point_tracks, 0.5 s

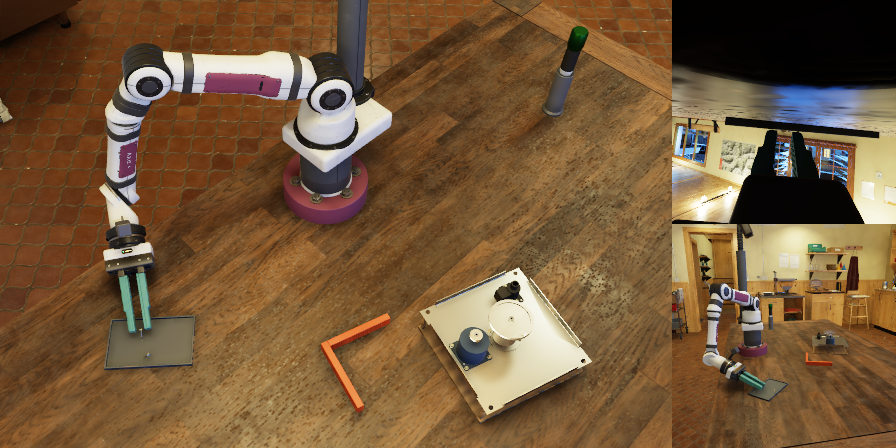R -342 174 1245, 22 94 -25, 97 -18 16, 14. Camera 1880, 2 -61 -79
0: (128.6, 256.8, 1.275)
1: (128.5, 324.9, 1.242)
2: (148.6, 320.9, 1.248)

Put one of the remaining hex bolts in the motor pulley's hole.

0: (128.6, 258.2, 1.278)
1: (130.6, 325.7, 1.246)
2: (147.1, 322.3, 1.251)
